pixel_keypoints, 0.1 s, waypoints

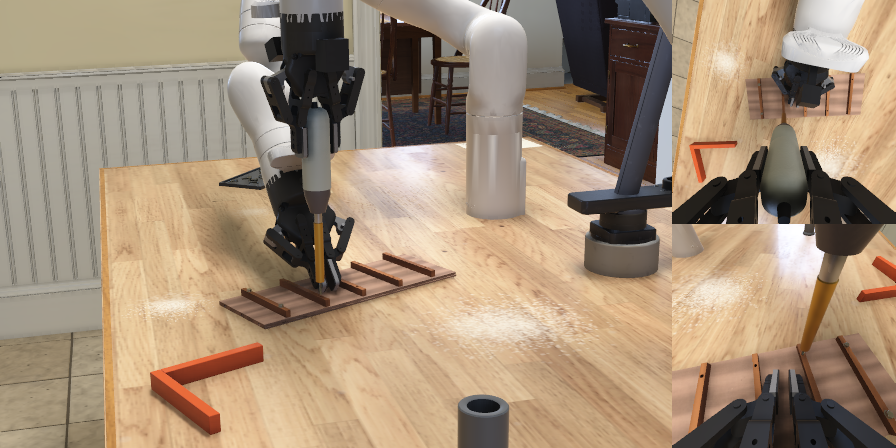R -16 63 1333, 30 83 -47, -92 13 -37, 10. L -25 -108 1232, 3 96 27, 84 -17 52, 36. Camera 450, -3 -96 -27

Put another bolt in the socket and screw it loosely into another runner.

R460464501497572501476577501 L476218499495363498462370502
